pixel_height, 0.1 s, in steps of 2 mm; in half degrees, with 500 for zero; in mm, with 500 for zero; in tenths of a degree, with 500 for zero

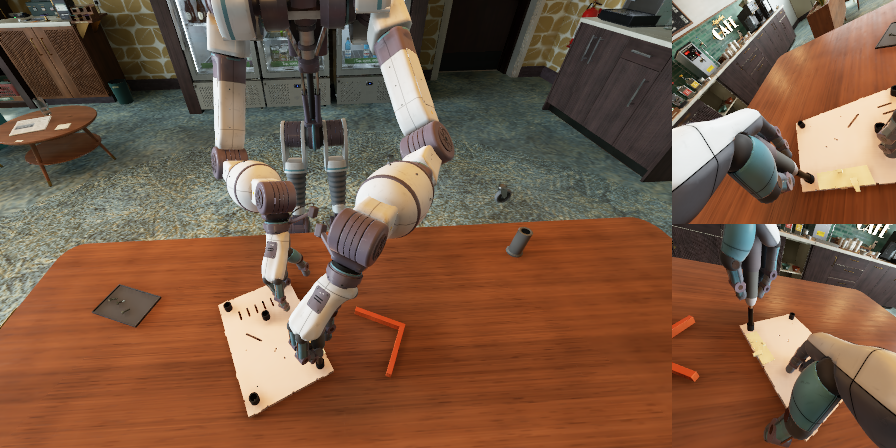R -120 679 477, 29 96 1, -41 14 -90, 61, tips 21 2 153, 21 113 155, 8 54 93. L -44 598 289, 8 100 -2, 68 -4 74, 18, tips 21 -38 152, 33 -80 154, 9 -74 155. Base. Camera 1487, -1 68 73, 100 2 0

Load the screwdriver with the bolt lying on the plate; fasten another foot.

R295287404500500500499i500500500m500500500 L319341442500500500485t506468488i496524491m500507497 B500500500
